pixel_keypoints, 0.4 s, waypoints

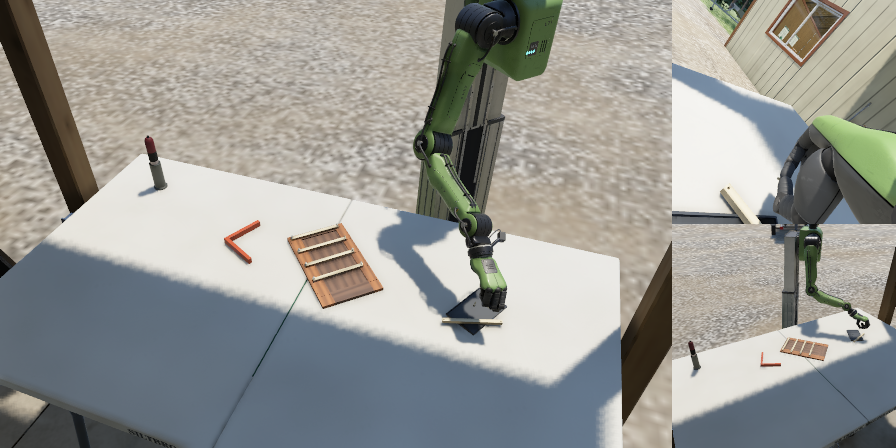R 401 223 1466, -3 93 37, 24 37 -90, 0, tips 17 39 106, 19 52 108, 7 43 69, -10 41 61. Base. Camera 1197, -1 -76 -65

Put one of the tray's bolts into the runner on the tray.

R661566503650624501655630501t501503499i500497498m500500501r500500501 B500500500
